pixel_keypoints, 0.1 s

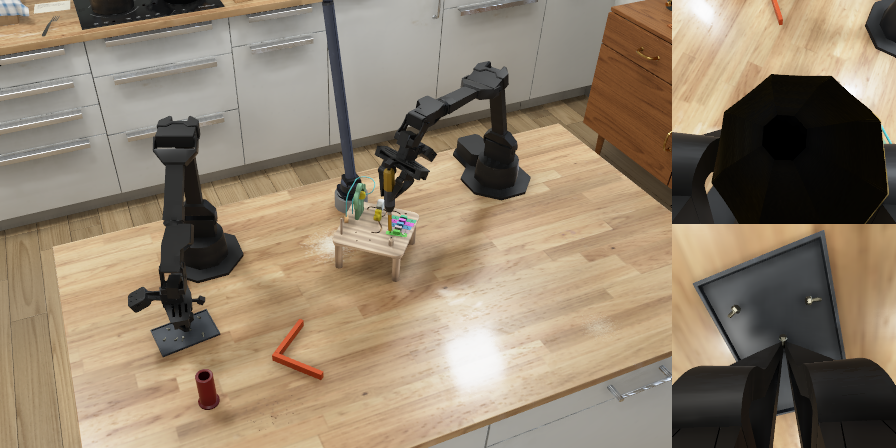R -373 257 1756, 1 78 63, 24 61 -76, 2. L 133 -74 1805, -32 88 36, -68 -47 56, 28. Camera 1310, -1 -78 -63

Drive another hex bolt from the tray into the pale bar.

R342599499349648497349654501 L568391500546450499557460501
